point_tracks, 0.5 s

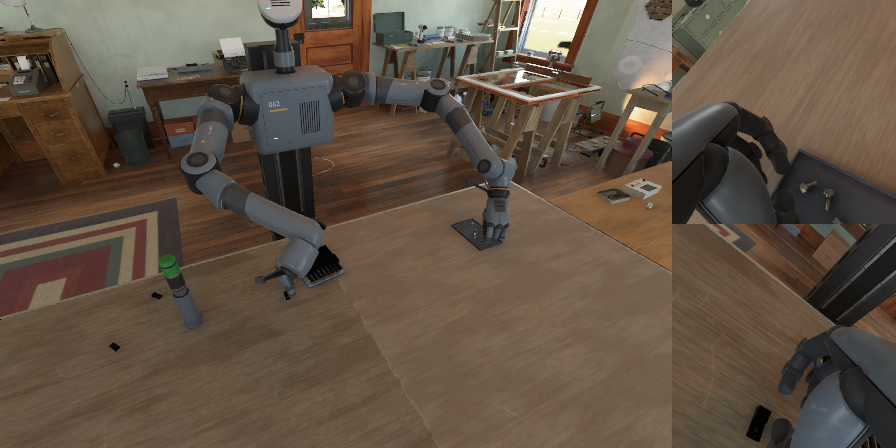R -134 175 921, 2 80 60, -33 -57 76, 11, tips 18 27 107, 26 65 109, 6 44 75, -13 40 67. L 495 47 1084, 1 80 60, 12 -60 79, 5, tips 17 -31 108, 25 -61 109, 6 -44 75, -13 -40 67. Base. Camera 722, -2 -80 -60
0: (282.4, 253.9, 0.849)
1: (288.4, 289.5, 0.910)
2: (286.0, 281.7, 0.933)
3: (0.018, 0.027, 0.107)
4: (0.026, 0.065, 0.109)
5: (0.006, 0.044, 0.075)
6: (-0.013, 0.040, 0.067)
10: (495.4, 207.0, 1.012)
11: (484.2, 234.8, 1.094)
12: (486.0, 239.5, 1.074)
13: (0.017, -0.031, 0.108)
14: (0.025, -0.061, 0.109)
15: (0.006, -0.044, 0.075)
16: (-0.013, -0.040, 0.067)
base: (0.000, 0.000, 0.000)

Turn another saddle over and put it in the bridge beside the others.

0: (281.8, 255.3, 0.852)
1: (287.5, 289.8, 0.916)
2: (286.0, 283.6, 0.934)
3: (0.018, 0.032, 0.106)
4: (0.025, 0.060, 0.107)
5: (0.006, 0.044, 0.072)
6: (-0.013, 0.040, 0.064)
10: (495.5, 207.0, 1.012)
11: (484.3, 234.8, 1.093)
12: (486.0, 239.5, 1.074)
13: (0.017, -0.032, 0.108)
